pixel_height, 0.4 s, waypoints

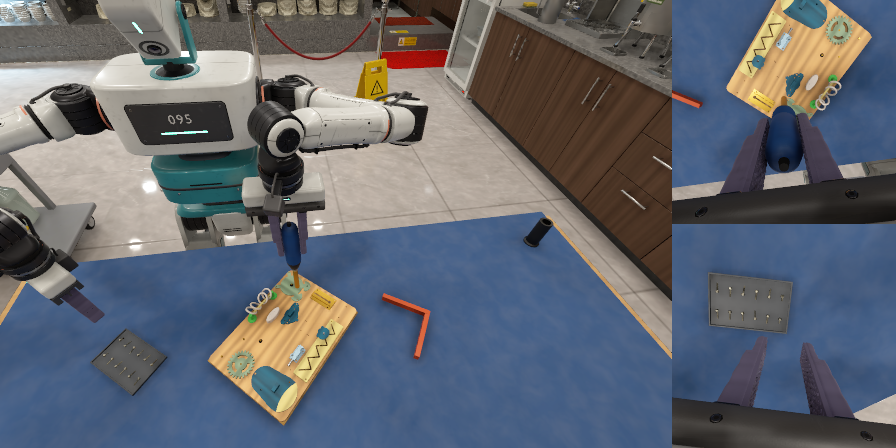R -523 621 307, 0 100 0, -86 0 50, 40. L -76 476 375, 0 100 0, -99 0 -15, 33. Base. Camera 768, 2 73 68, 100 -2 0

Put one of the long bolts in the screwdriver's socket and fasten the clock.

R092311141501500499493 L291246293500500500490 B500500500
